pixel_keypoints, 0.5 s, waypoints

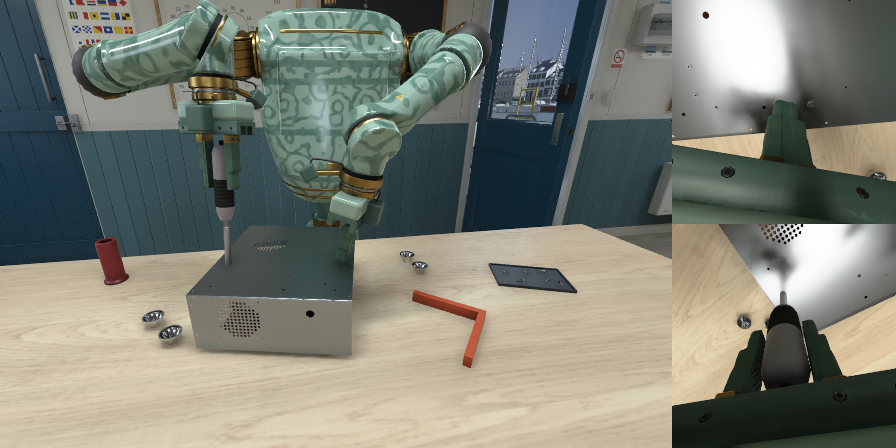R -187 -70 513, -2 96 28, 93 12 -35, 36. L 12 55 552, -19 89 42, 36 -33 87, 0. Base. Camera 364, -1 -94 -35

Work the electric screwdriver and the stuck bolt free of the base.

R376319501368435490400436514 L521454502508544507503553498 B500500500
